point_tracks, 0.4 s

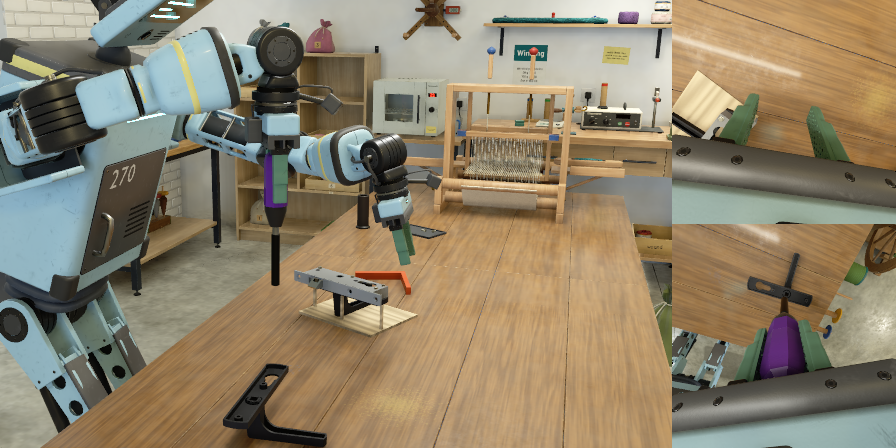R -89 -48 1159, -1 97 24, 27 24 -93, 34. L 143 61 1544, 24 95 18, -24 24 -94, 55. Base. Camera 637, 1 -97 -24
0: (275.0, 111.2, 1.130)
1: (272.4, 187.7, 1.184)
2: (279.6, 194.7, 1.134)
10: (392.6, 195.9, 1.522)
11: (403.1, 258.5, 1.508)
12: (408.8, 248.2, 1.579)
base: (0.000, 0.000, 0.000)

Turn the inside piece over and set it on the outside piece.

0: (275.1, 110.3, 1.130)
1: (274.7, 189.0, 1.168)
2: (277.4, 191.6, 1.150)
10: (392.6, 195.8, 1.522)
11: (403.2, 258.4, 1.509)
12: (408.8, 248.1, 1.580)
base: (-0.017, -0.070, 0.002)
